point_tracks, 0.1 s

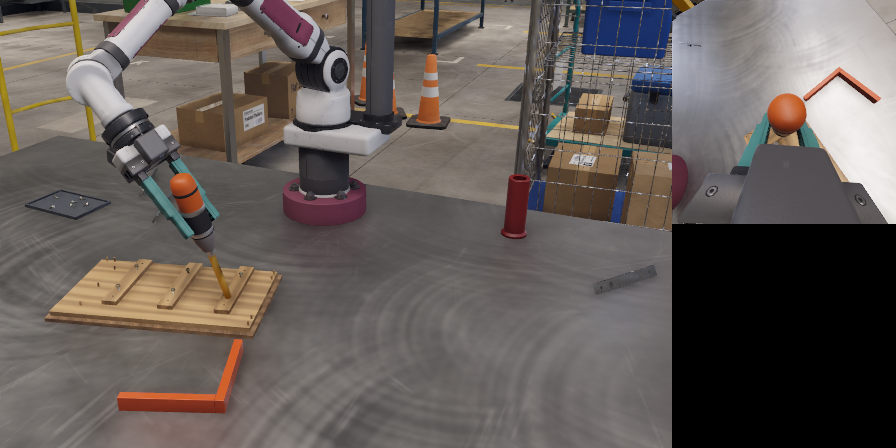R -193 -4 973, 60 80 7, -67 55 -50, 35. Camera 1318, -1 -91 -41
0: (144.3, 151.3, 0.965)
1: (212.1, 209.5, 0.987)
2: (181.9, 230.9, 0.959)

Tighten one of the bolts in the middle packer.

0: (135.1, 159.1, 0.959)
1: (197.4, 221.4, 0.973)
2: (186.6, 230.0, 0.964)
